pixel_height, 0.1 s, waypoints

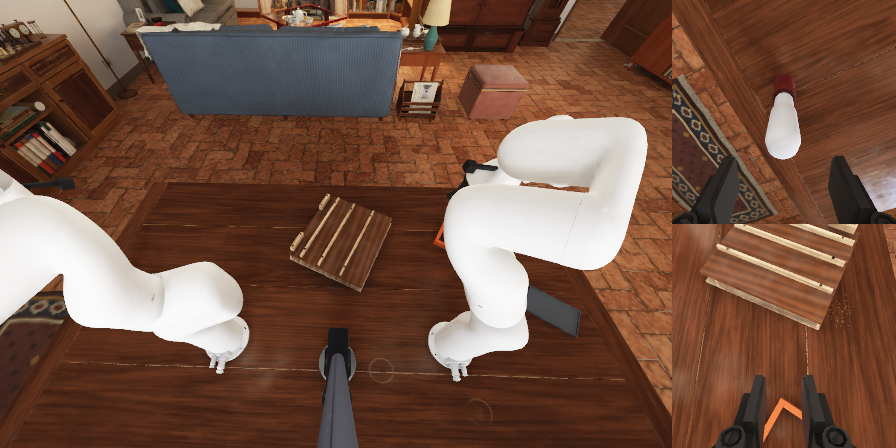R 364 548 493, -64 77 2, 2 0 100, 26. L -712 515 357, 0 100 0, 89 0 -45, 66. Camera 799, 0 81 59, 100 0 0

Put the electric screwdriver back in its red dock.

R457197251 L053226293499500500500
